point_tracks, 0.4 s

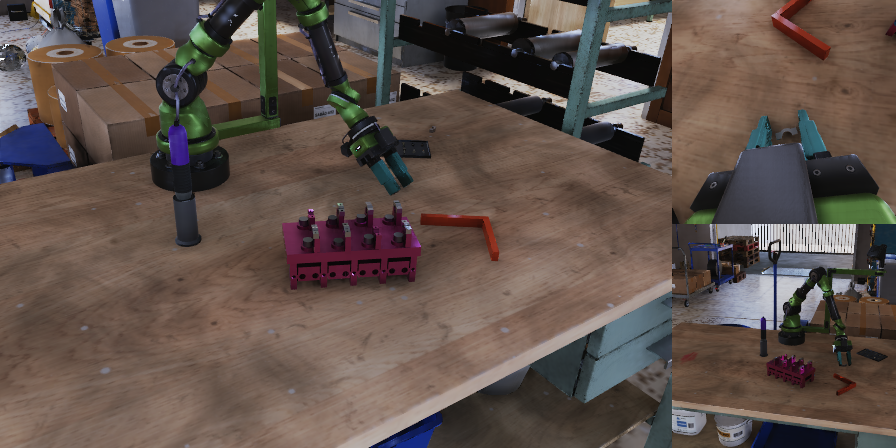R 135 -86 1392, 54 84 -4, -62 37 -69, 40. Camera 631, 2 -87 -49
0: (367.7, 135.9, 1.397)
1: (406.0, 178.3, 1.413)
2: (390.3, 187.5, 1.372)

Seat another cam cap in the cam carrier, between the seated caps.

0: (367.8, 132.5, 1.393)
1: (406.4, 174.8, 1.409)
2: (390.4, 184.2, 1.368)
